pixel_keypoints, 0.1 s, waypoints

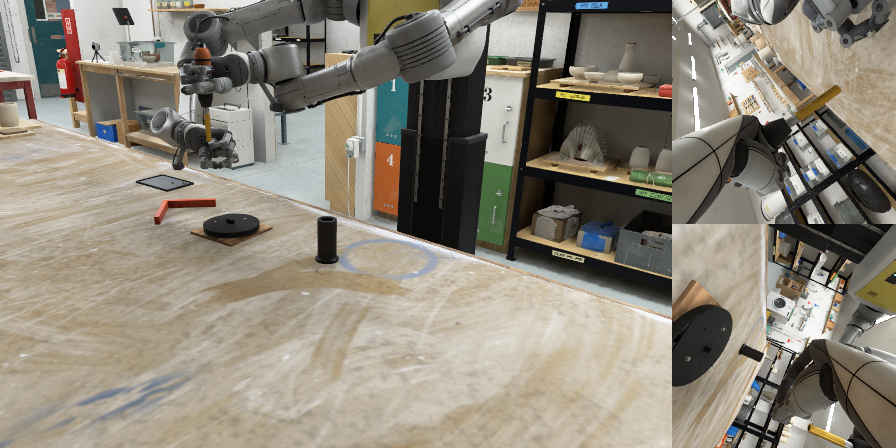R -258 -128 1190, 20 53 -82, 98 -13 15, 0, tips 19 45 122, 20 56 123, 7 48 68, -11 47 60. L -283 -258 1039, -35 39 -85, 94 8 -34, 0, tips 22 -64 115, 22 -41 73, 6 -40 72, -10 -37 66. Base. Camera 457, 1 -94 -35

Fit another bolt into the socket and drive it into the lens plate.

R382378500377412500386411499t501506497i500495497r500500500 L390296532363313535355313535t502493495i500492487m499491491r499491493 B500499500
